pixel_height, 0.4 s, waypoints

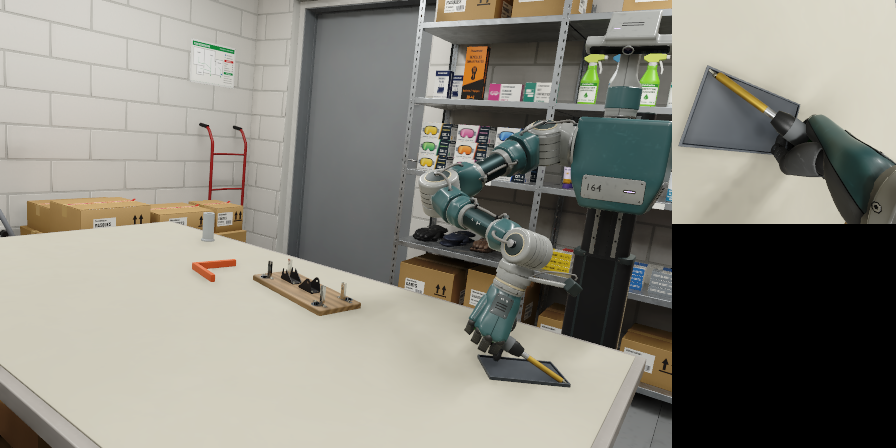R 341 401 972, -2 83 56, -45 49 -75, 0, tips 35 65 102, 20 39 66, 6 38 66, -10 35 60, -23 34 57. Base. Camera 420, 2 18 98, 100 -9 0

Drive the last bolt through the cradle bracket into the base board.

R483355011470485514501t499500500i500508490m500508493r499509496l501507492 B500500500
